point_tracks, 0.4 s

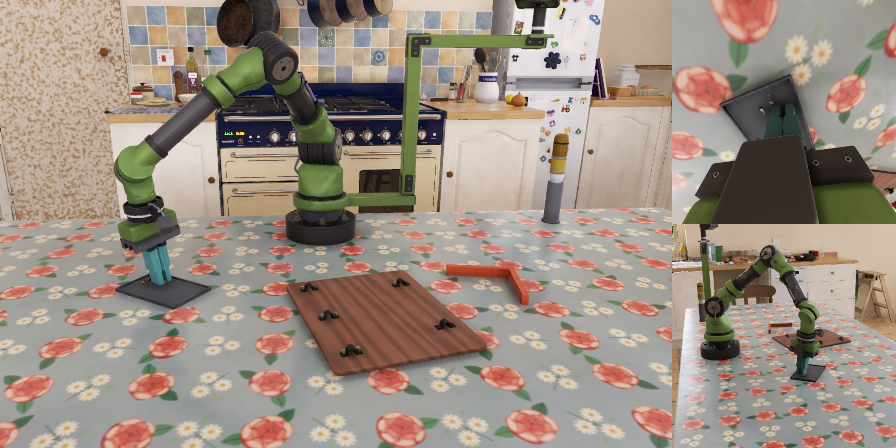R -334 98 1041, 8 91 41, 63 -36 69, 6. Camera 433, 1 -95 -31
0: (145.7, 216.8, 0.993)
1: (153.7, 277.4, 1.032)
2: (165.3, 271.5, 1.050)

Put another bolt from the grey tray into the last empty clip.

0: (145.9, 217.1, 0.994)
1: (150.5, 279.4, 1.029)
2: (168.8, 270.2, 1.057)
